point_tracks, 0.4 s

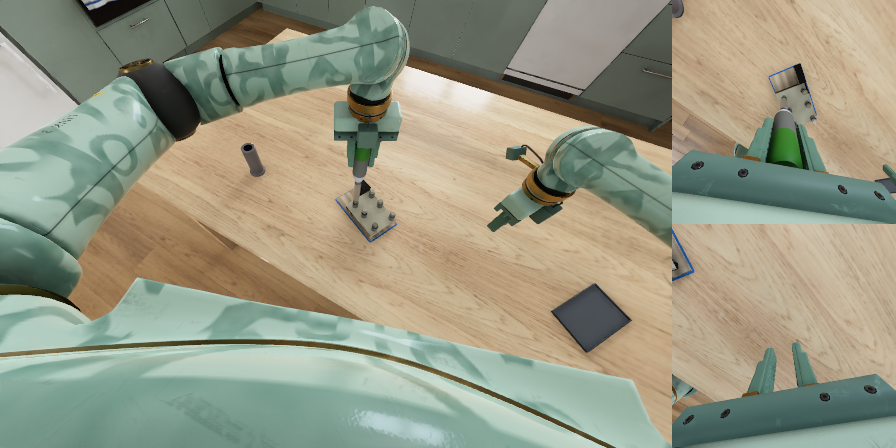R 366 -3 540, 0 46 89, 87 -44 23, 23. L 52 -133 504, 0 46 89, 100 1 0, 31. Base. Camera 601, 0 -46 -89
0: (539.0, 190.3, 0.433)
1: (491.7, 225.8, 0.534)
2: (505.4, 217.2, 0.545)
10: (366.7, 108.3, 0.397)
11: (372.3, 159.1, 0.504)
12: (347.7, 159.0, 0.504)
base: (0.000, 0.000, 0.000)

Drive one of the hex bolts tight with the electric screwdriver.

0: (539.0, 190.3, 0.433)
1: (491.7, 225.8, 0.534)
2: (505.4, 217.2, 0.544)
10: (366.4, 112.0, 0.403)
11: (364.6, 161.6, 0.509)
12: (354.9, 161.5, 0.509)
